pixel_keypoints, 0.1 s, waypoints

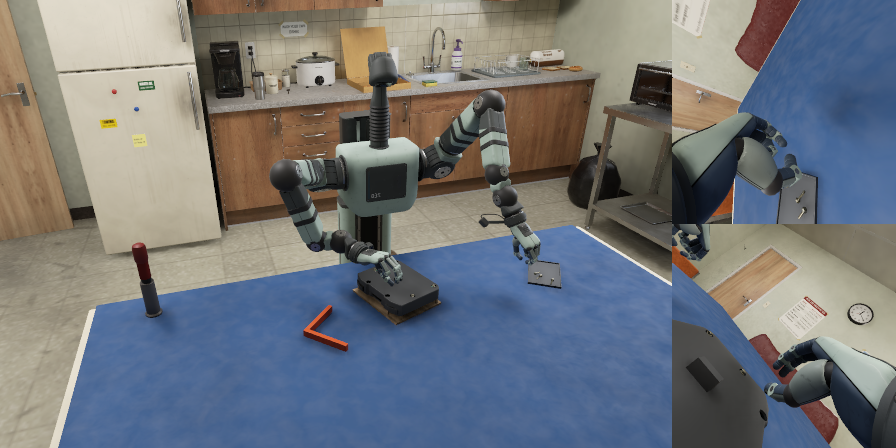R 162 157 1369, 52 85 -13, 49 -41 -77, 18, tips 13 24 105, 20 55 105, 5 54 106, -8 34 56. L 557 113 1454, 15 86 50, -45 -39 80, 6, tips 14 -26 90, 15 -53 91, 6 -37 62, -8 -34 55. Base. Camera 1615, -3 -90 -44

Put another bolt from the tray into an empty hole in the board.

R534528499554585498560580502t500500500i500500500m500501500r500500500 L699504507692553503697557509t500500500i500500500m500500499r500500500 B500500500
